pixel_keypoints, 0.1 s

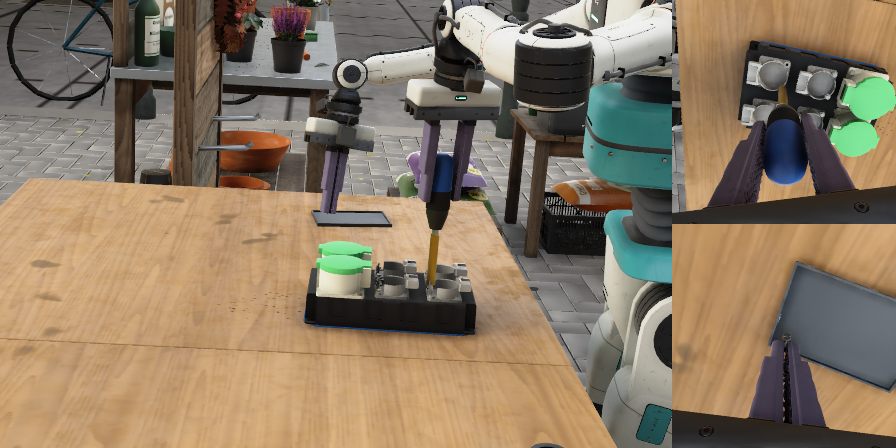R -14 -33 2177, -16 99 6, 92 12 36, 3. L 153 -48 1658, -10 92 39, -95 3 -32, 36. Base. Camera 1363, 6 -96 -27

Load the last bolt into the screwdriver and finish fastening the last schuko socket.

R506376492490466491498468491 L613340501587456501617455500 B500500500
